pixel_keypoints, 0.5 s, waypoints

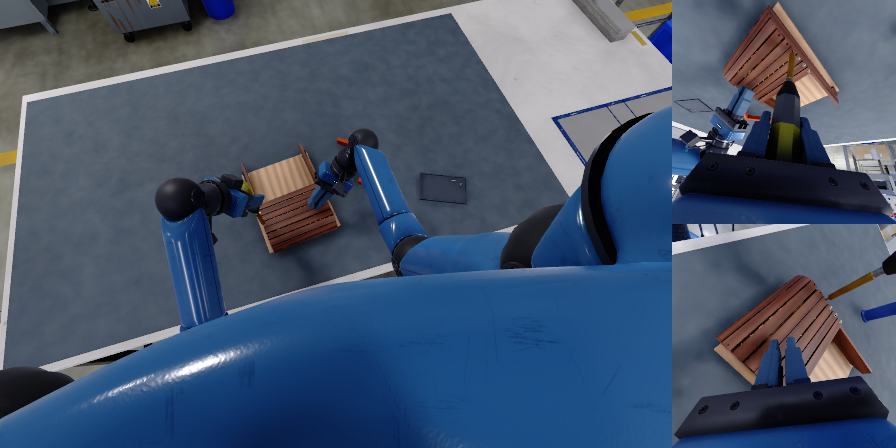R -61 -60 878, -57 60 56, -82 -37 -44, 11. L -202 -67 731, 26 -12 96, -88 -45 18, 38. Base. Camera 880, 0 -37 -93

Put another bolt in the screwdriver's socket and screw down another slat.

R502423500 L383461499406452498422464501 B500500500
